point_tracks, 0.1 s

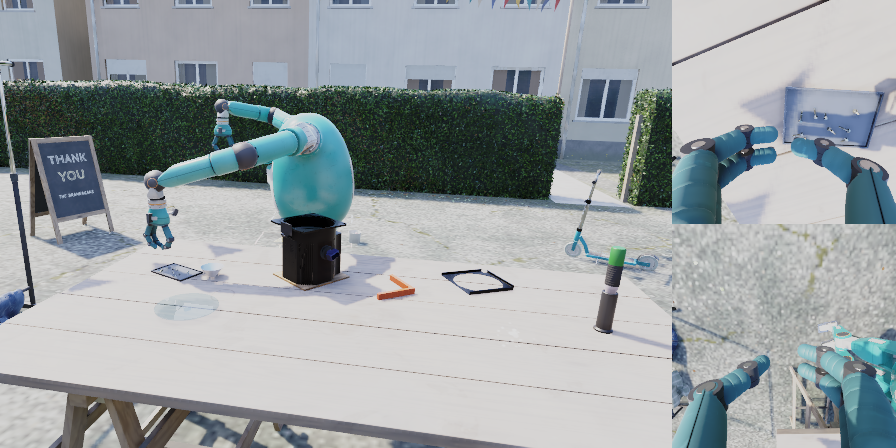R -581 -367 2417, -3 96 26, 99 6 -12, 30, tips 0 -24 145, 12 23 147, -12 23 146. L -601 85 1601, -3 96 26, 85 16 -51, 12, tips 0 15 130, 12 -14 131, -12 -14 131. Base. Camera 587, 3 -97 -26
0: (221.9, 128.5, 2.386)
1: (218.1, 151.9, 2.420)
2: (227.3, 152.3, 2.414)
3: (0.000, -0.024, 0.145)
4: (0.012, 0.023, 0.147)
5: (-0.012, 0.023, 0.146)
10: (157.1, 213.9, 1.569)
11: (162.8, 248.8, 1.592)
12: (156.6, 246.9, 1.609)
13: (0.000, 0.015, 0.130)
14: (0.012, -0.014, 0.131)
15: (-0.012, -0.014, 0.131)
base: (0.000, 0.000, 0.000)

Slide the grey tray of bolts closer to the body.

5: (-0.012, 0.022, 0.146)
10: (157.6, 220.8, 1.575)
11: (162.9, 255.5, 1.598)
12: (156.8, 253.6, 1.615)
13: (0.000, 0.016, 0.129)
